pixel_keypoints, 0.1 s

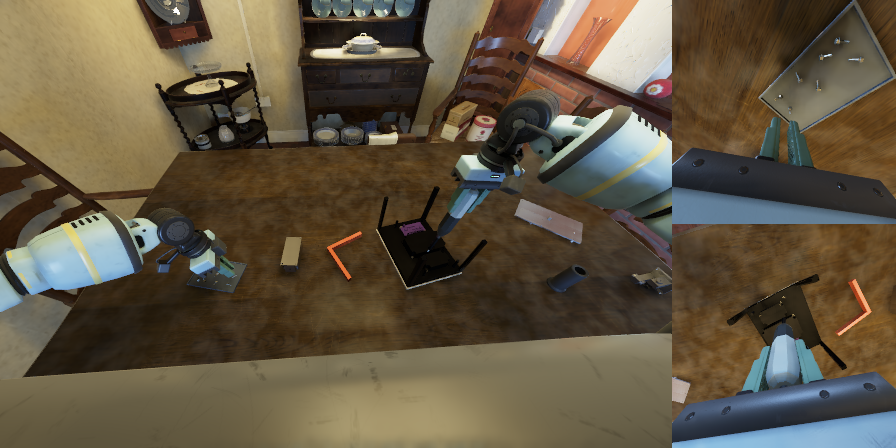R 292 -41 523, -10 64 76, -99 -1 -11, 33. L -308 133 645, 25 61 75, -36 -66 66, 12. Base. Camera 630, 0 -64 -77

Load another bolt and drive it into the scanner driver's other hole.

R662405519640470514623470519 L356531505384561501381571511 B500500500
